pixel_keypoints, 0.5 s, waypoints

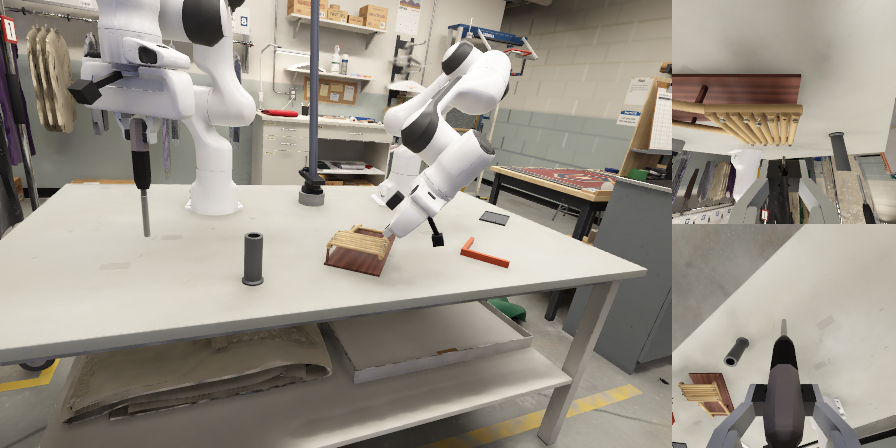R -338 -154 625, -10 94 34, -95 -18 24, 27. L 126 15 861, -63 65 42, -29 30 -91, 6. Camera 406, 10 -94 -33

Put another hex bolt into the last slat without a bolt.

R298251500309366505299363494 L589462503551516507551512499
